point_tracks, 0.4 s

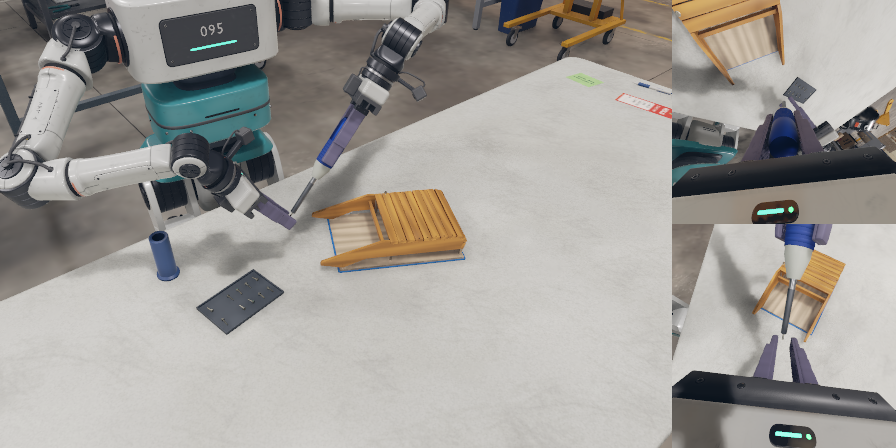R -104 -12 1105, 55 40 73, 50 54 -67, 22. L -14 -136 1076, -53 81 26, 9 36 -93, 37. Base. Camera 809, 0 -77 -63
0: (244.5, 191.1, 1.017)
1: (279.6, 211.7, 1.119)
2: (288.7, 222.7, 1.091)
10: (360.7, 102.5, 1.045)
11: (329.1, 158.2, 1.049)
12: (326.8, 151.3, 1.103)
base: (0.000, 0.000, 0.000)

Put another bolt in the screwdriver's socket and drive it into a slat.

0: (239.1, 191.8, 1.009)
1: (274.6, 213.0, 1.111)
2: (283.2, 224.5, 1.083)
10: (364.8, 96.8, 1.039)
11: (332.9, 152.4, 1.049)
12: (331.3, 147.0, 1.093)
